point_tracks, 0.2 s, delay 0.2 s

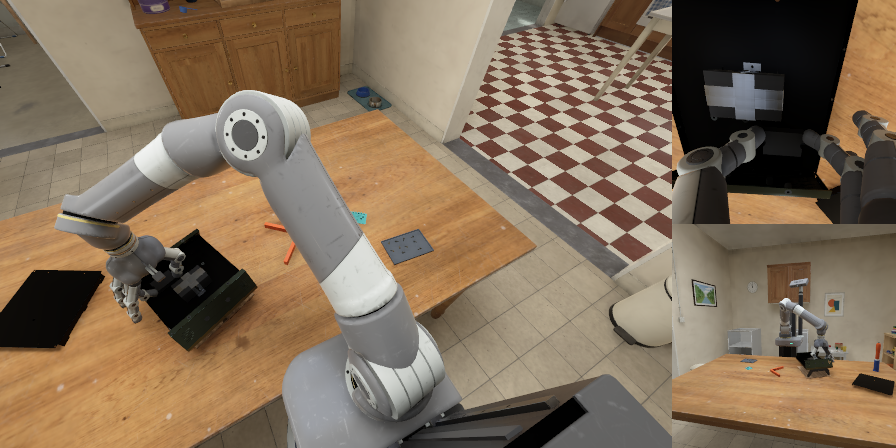R -457 153 736, -2 60 80, -61 63 -48, 48, tips 0 -37 176, 30 95 176, 0 34 178, -30 94 176. Base. Camera 782, 0 -62 -79
0: (137.6, 258.3, 0.640)
1: (173.9, 271.7, 0.752)
2: (150.6, 290.3, 0.719)
3: (0.000, -0.037, 0.176)
4: (0.030, 0.095, 0.176)
5: (0.000, 0.034, 0.178)
6: (-0.030, 0.094, 0.176)
base: (0.000, 0.000, 0.000)

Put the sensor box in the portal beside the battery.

0: (139.2, 259.3, 0.647)
1: (172.1, 274.0, 0.757)
2: (154.3, 288.5, 0.731)
3: (0.000, -0.024, 0.173)
5: (0.000, 0.015, 0.173)
